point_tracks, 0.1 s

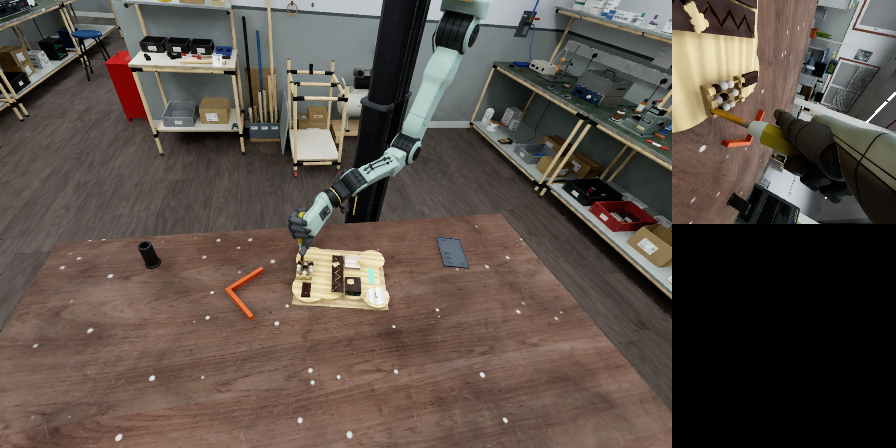R -163 14 937, -95 18 25, -4 73 -68, 0, tips 80 114 95, 28 40 85, 7 38 70, -16 37 60. Base. Camera 1592, 9 -73 -68
0: (318.6, 220.6, 0.907)
1: (282.5, 225.2, 0.943)
2: (281.4, 230.1, 0.930)
3: (0.080, 0.114, 0.095)
4: (0.028, 0.040, 0.085)
5: (0.007, 0.038, 0.070)
6: (-0.016, 0.037, 0.060)
base: (0.000, 0.000, 0.000)

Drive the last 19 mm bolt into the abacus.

0: (319.1, 220.5, 0.906)
1: (282.9, 224.6, 0.943)
2: (281.8, 229.4, 0.930)
3: (0.079, 0.114, 0.096)
4: (0.028, 0.041, 0.082)
5: (0.006, 0.042, 0.068)
6: (-0.016, 0.042, 0.058)
